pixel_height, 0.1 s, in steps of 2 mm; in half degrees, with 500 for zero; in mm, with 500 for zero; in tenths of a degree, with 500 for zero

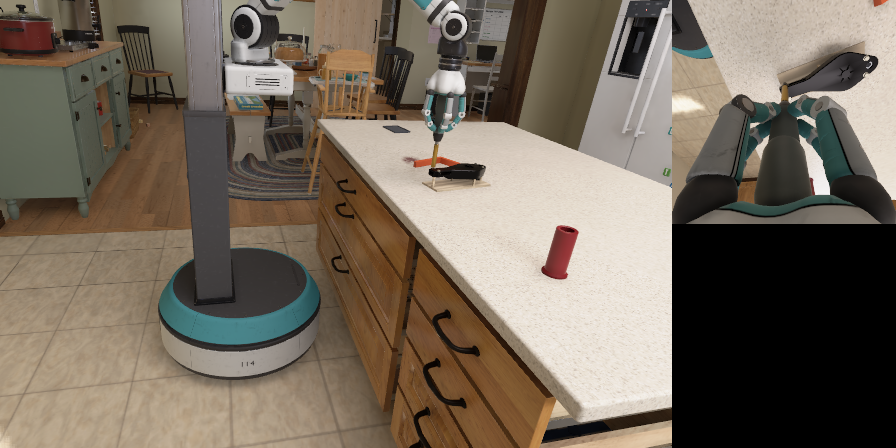R 303 249 1238, -1 100 0, 64 1 -76, 24, tips 0 -20 146, 20 -6 146, 12 17 145, -11 16 146, -18 -6 145. Base. Camera 1184, 3 41 91, 100 -6 0

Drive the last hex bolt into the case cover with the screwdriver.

R437128463500500501485t497519489i466506475m486477483r510482489l531506478
